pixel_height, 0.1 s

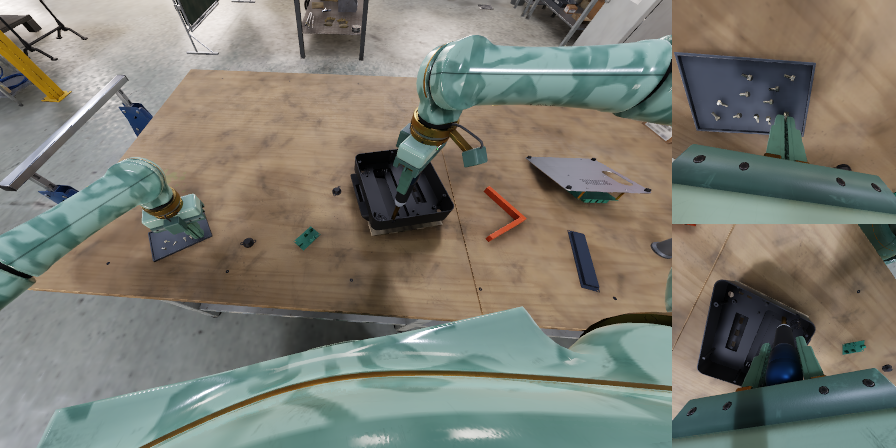R 154 365 320, -1 100 0, -66 0 -75, 34. L -370 528 284, 0 100 0, 93 0 36, 2. Base. Head -11 59. Camera 543, 0 86 51, 100 0 0

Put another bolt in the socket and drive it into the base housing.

R407182173500500500466 L197232015500500500504 B500500500 E500499
